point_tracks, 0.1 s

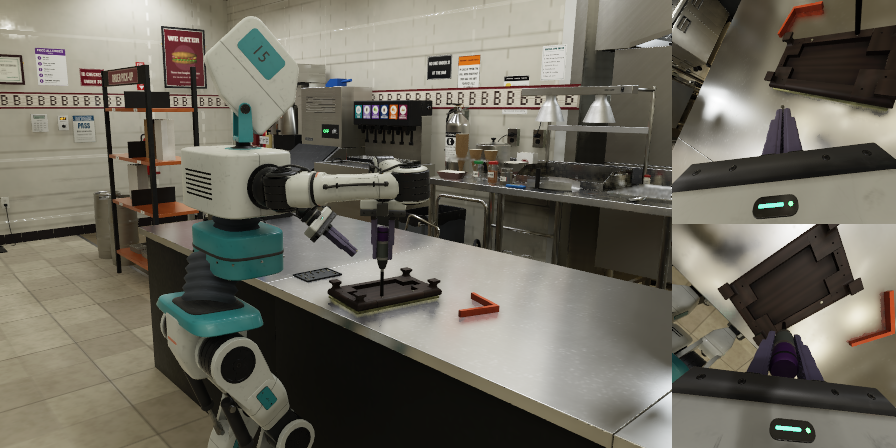R 136 90 1669, 0 98 20, 99 3 -15, 33. L 55 92 1915, 76 65 7, -42 56 -72, 2. Base. Camera 588, 0 -98 -20
0: (382.2, 213.6, 1.645)
1: (372.5, 253.5, 1.673)
2: (390.6, 254.1, 1.665)
10: (324.5, 227.3, 1.907)
11: (350.2, 252.4, 1.908)
12: (352.7, 248.6, 1.923)
base: (0.000, 0.000, 0.000)

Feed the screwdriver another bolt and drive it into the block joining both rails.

0: (381.9, 215.3, 1.645)
1: (377.7, 255.3, 1.671)
2: (384.6, 255.6, 1.668)
10: (324.6, 227.3, 1.908)
11: (350.4, 252.3, 1.908)
12: (352.8, 248.8, 1.923)
